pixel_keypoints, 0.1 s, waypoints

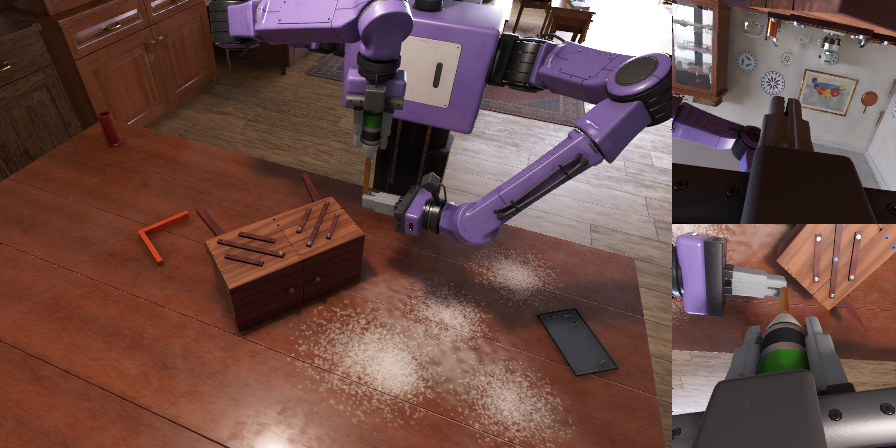R 64 -156 766, -3 73 69, -99 -10 7, 37. L 69 -49 862, -88 -23 42, -47 60 -65, 2. Base. Camera 785, 3 -72 -69

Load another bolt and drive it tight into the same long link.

R540279503546375503520372503 L588481500531465502534458497 B500500500
